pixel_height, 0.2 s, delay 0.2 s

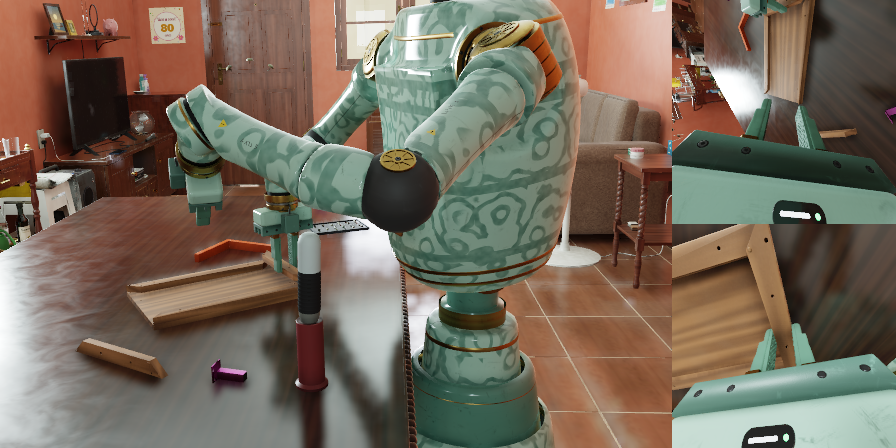R -115 438 1344, 1 100 0, 88 -1 48, 23. L -216 241 1041, -19 71 68, 19 71 -68, 35. Base. Camera 483, -1 26 97, 100 3 0

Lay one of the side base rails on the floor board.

R285268034500500500490 L200206241500500500500 B500500500
